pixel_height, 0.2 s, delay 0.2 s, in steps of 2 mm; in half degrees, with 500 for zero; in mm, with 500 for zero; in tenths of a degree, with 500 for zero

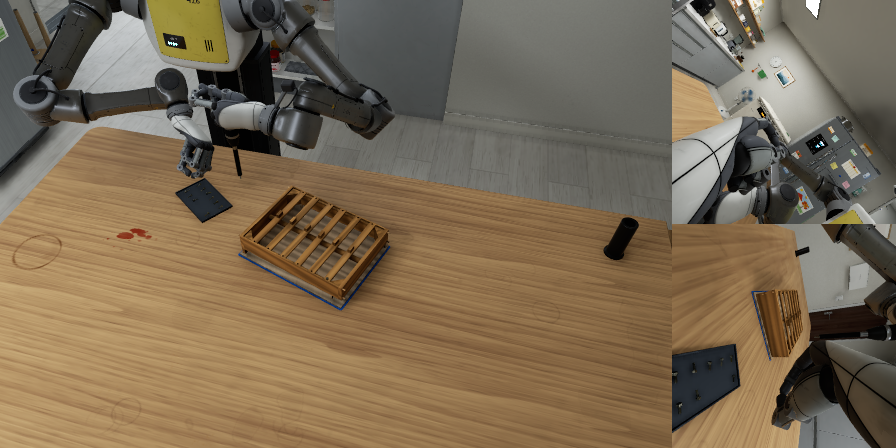R -380 928 1039, -29 74 -61, 90 0 -43, 0, tips 18 43 122, 19 59 123, 7 47 77, -11 45 67. L -273 666 1049, -50 -9 86, 87 -1 50, 0, tips 25 -82 121, 26 -86 104, 5 -35 66, -13 -35 63. Base. Camera 1816, -1 73 68, 100 1 0

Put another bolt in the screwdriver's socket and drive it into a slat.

R190179433547514479500t499498500i499500500m499500502r500499503 L256100564499474500500t503487489i499506500m501495495r500497498 B500500500
